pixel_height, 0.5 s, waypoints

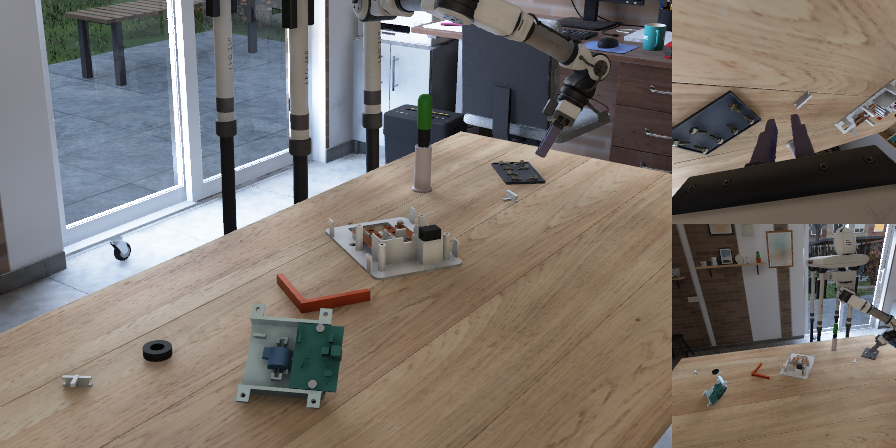R 477 683 2144, -49 84 -24, -7 -31 -95, 20. Base. Camera 779, 0 37 93, 100 0 0

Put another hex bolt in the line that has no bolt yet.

R539139082533474524500 B500500500
